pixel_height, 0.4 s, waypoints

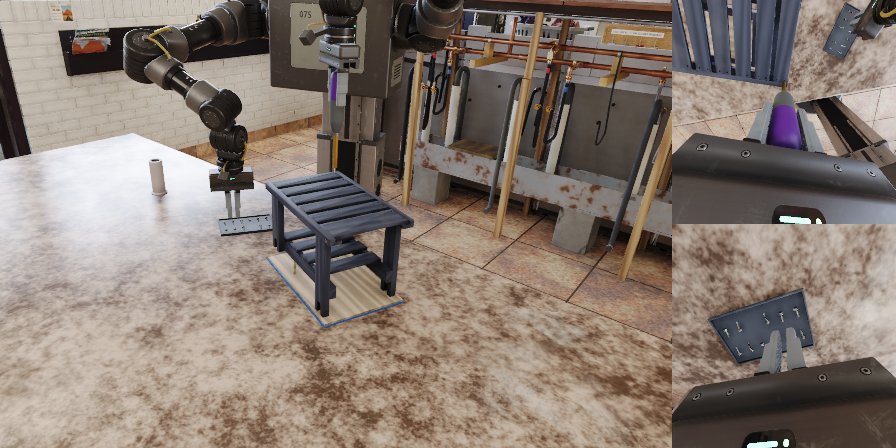R -257 580 1232, 0 100 0, -97 0 -23, 9. L 10 248 1143, -1 100 0, -42 0 91, 33. Base. Camera 624, 1 44 90, 100 -3 0

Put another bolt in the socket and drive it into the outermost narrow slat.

R233212044500500500501 L336095383500500500467 B500500500
